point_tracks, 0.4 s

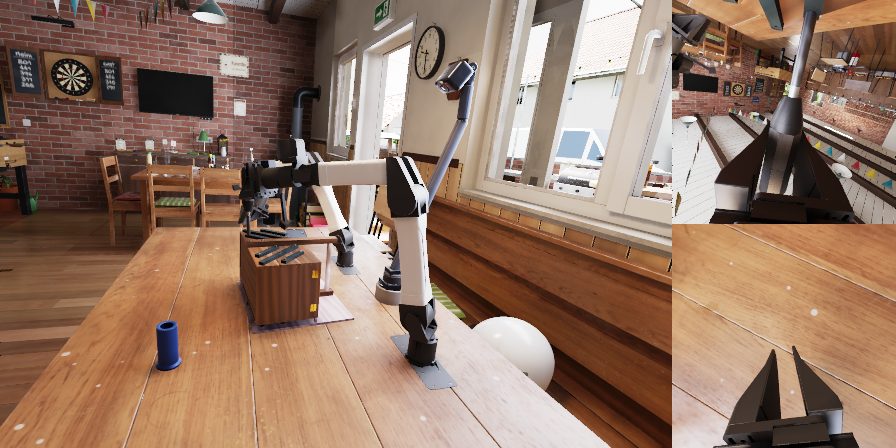R -384 -9 1436, -36 92 -16, -80 -22 56, 22. L -258 -80 1013, -85 0 53, -52 19 -83, 34. Camera 483, 7 -97 -24
0: (252.7, 194.2, 1.455)
1: (244.4, 221.8, 1.424)
2: (237.7, 219.6, 1.448)
10: (277.5, 193.2, 0.950)
11: (238.7, 196.4, 0.991)
12: (252.4, 194.1, 1.036)

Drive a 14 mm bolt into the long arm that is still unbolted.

0: (261.3, 194.1, 1.525)
1: (255.1, 221.3, 1.504)
2: (250.4, 219.7, 1.535)
10: (277.4, 193.2, 0.950)
11: (240.2, 196.1, 0.995)
12: (251.0, 194.3, 1.031)
